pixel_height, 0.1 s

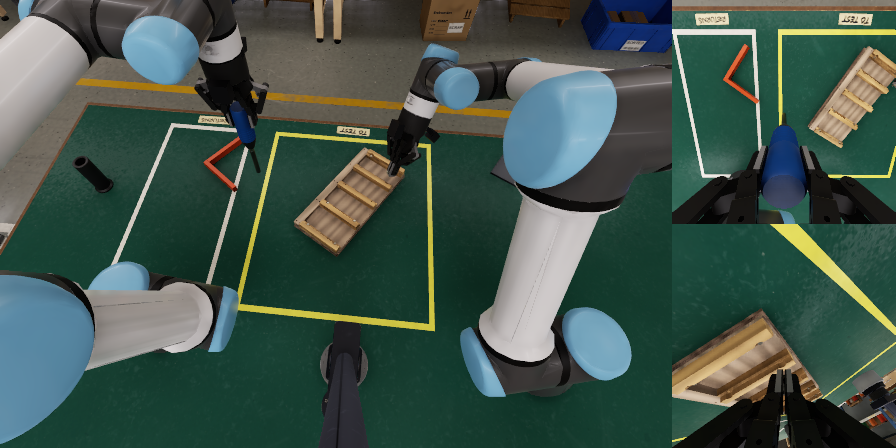R 153 770 579, -29 84 -46, 42 -32 -85, 2. L -190 534 528, 0 100 1, 99 0 -10, 35. Camera 845, 0 88 47, 100 0 0

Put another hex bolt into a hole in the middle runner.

R381166076503487513498 L240114312500500500485
